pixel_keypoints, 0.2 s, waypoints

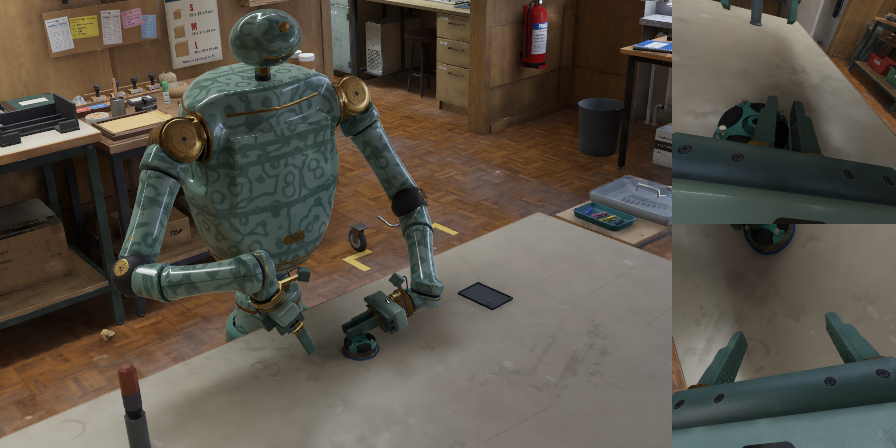R -85 241 1736, 37 70 61, 62 30 -73, 90. L 32 241 1873, -86 40 -32, -46 -35 82, 16. Base. Camera 1797, -4 -91 -41

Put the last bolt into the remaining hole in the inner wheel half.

R435614500 L557623500 B500500500
